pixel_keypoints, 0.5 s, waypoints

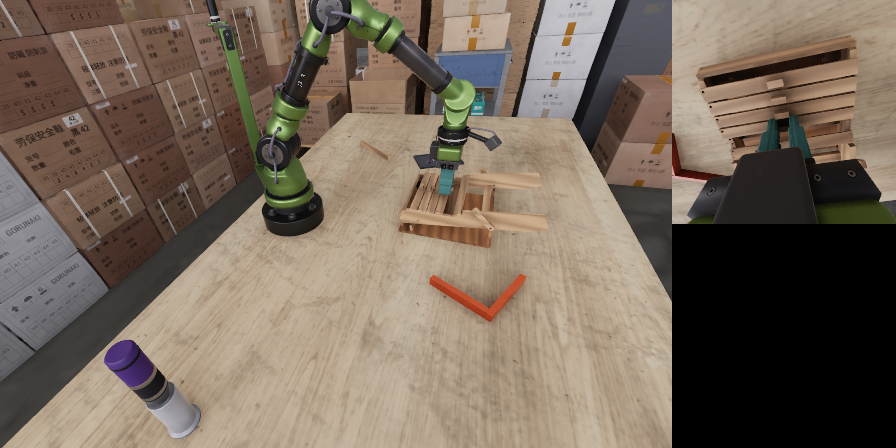R 279 -95 785, 9 79 60, 41 -58 71, 17. Camera 504, -10 -80 -60

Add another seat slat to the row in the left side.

R614378503607448510608442495
